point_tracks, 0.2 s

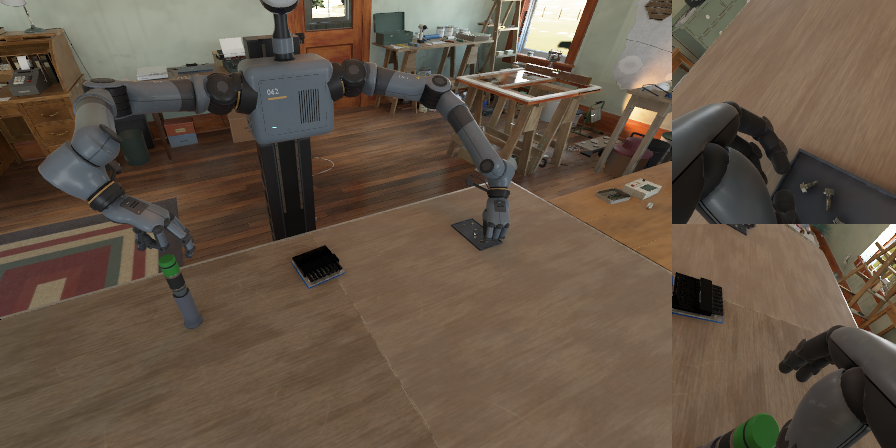R -371 50 716, 2 80 60, 99 5 -9, 95, tips 17 -10 123, 28 99 125, 6 103 125, -13 40 67. L 495 47 1084, 1 80 60, 12 -60 79, 5, tips 17 -31 108, 25 -61 109, 6 -44 75, -13 -40 67. Base. Camera 722, -2 -80 -60
0: (144.5, 199.8, 0.644)
1: (140.0, 244.6, 0.721)
2: (189.7, 247.7, 0.710)
3: (0.017, -0.010, 0.123)
4: (0.028, 0.099, 0.125)
5: (0.006, 0.103, 0.125)
6: (-0.013, 0.040, 0.067)
10: (495.5, 207.0, 1.012)
11: (484.3, 234.8, 1.094)
12: (486.1, 239.6, 1.074)
13: (0.017, -0.031, 0.108)
14: (0.025, -0.061, 0.109)
15: (0.006, -0.044, 0.075)
16: (-0.013, -0.040, 0.067)
base: (0.000, 0.000, 0.000)

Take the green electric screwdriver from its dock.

0: (149.4, 212.6, 0.661)
1: (148.2, 255.2, 0.738)
2: (189.2, 257.8, 0.729)
3: (0.017, 0.000, 0.124)
4: (0.027, 0.094, 0.125)
5: (0.006, 0.091, 0.125)
10: (495.5, 207.2, 1.012)
11: (484.3, 235.0, 1.093)
12: (486.1, 239.7, 1.074)
13: (0.017, -0.032, 0.108)
